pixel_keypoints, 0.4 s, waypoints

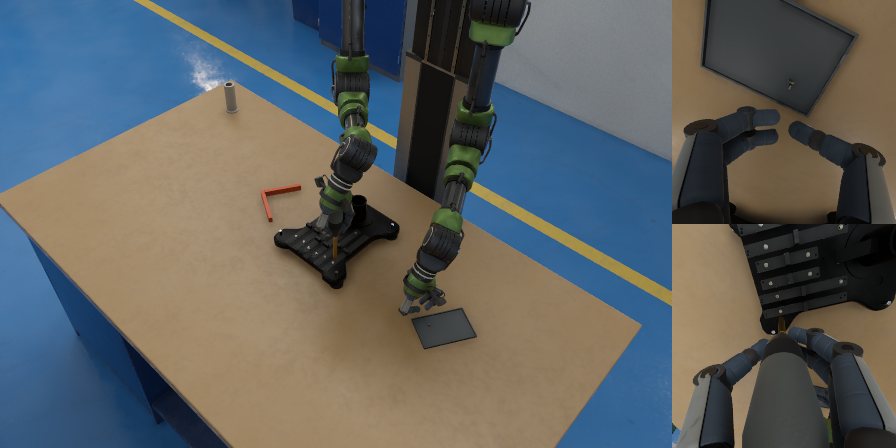R -1 11 1602, 0 67 74, 77 -48 43, 19, tips 0 -22 144, 12 13 146, -12 14 147. L 226 225 1603, 13 65 75, -82 49 -28, 9, tips 0 13 129, 12 -12 130, -12 -12 130. Base. Camera 1330, 2 -70 -71

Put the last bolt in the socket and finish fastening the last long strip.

R499457500495507502502501498t500522490i500484493m500479490 L592602493578641495584625502t500500500i500500501m500500500 B500500500
